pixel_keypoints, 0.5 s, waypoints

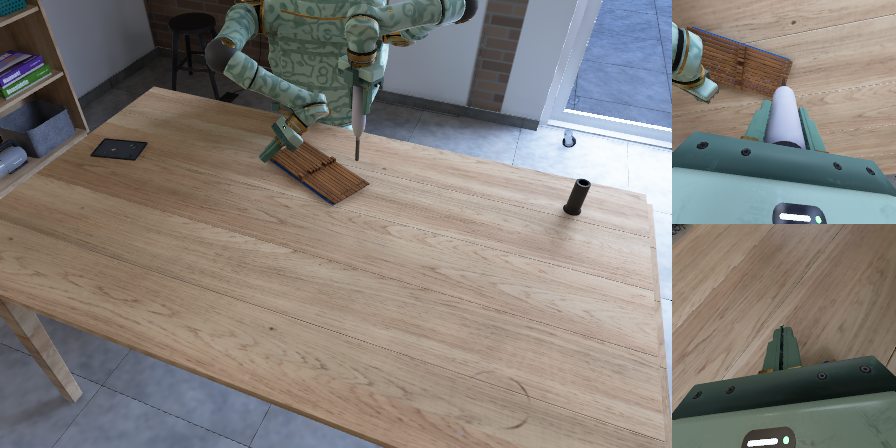R -213 -199 1525, -72 68 16, -40 -59 70, 2. L 59 -302 1315, -1 73 68, 72 48 -50, 36. Base. Camera 948, 1 -73 -68

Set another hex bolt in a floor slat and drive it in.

R482358516464409487461407481 L524257499529327501515318498 B500500500
